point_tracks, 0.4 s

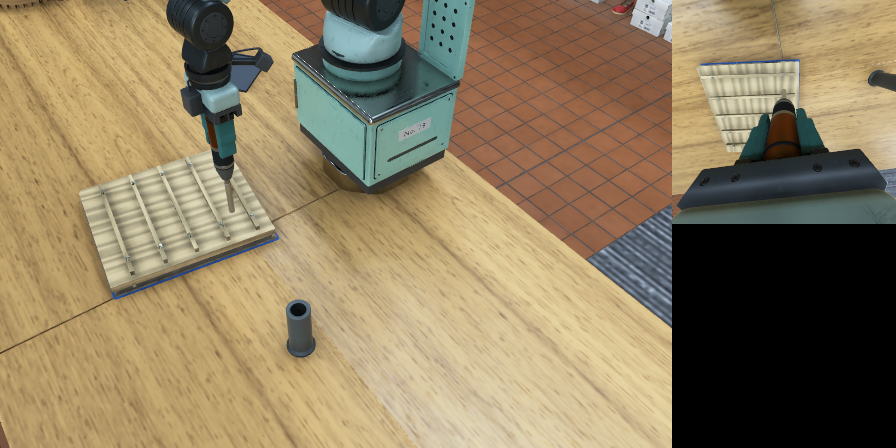R -192 -137 1071, 0 69 72, 58 59 -57, 35. Camera 912, -1 -69 -73
0: (209.5, 79.4, 0.984)
1: (212.1, 132.5, 1.086)
2: (227.8, 149.6, 1.055)

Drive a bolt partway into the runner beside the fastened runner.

0: (197.1, 89.5, 0.984)
1: (205.4, 147.2, 1.076)
2: (211.0, 153.5, 1.065)
